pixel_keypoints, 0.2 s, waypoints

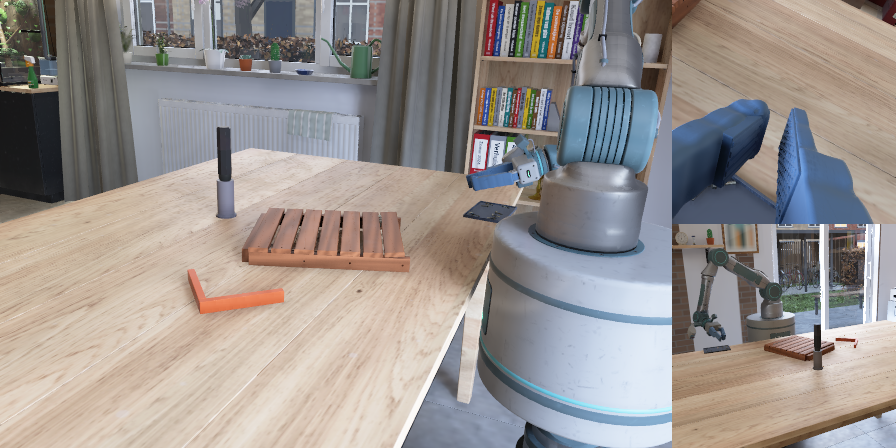R 334 -105 1377, -94 26 24, 13 -36 92, 12. Base. Camera 405, 3 -95 -32

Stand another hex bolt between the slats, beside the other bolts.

R694423508644438520645433519
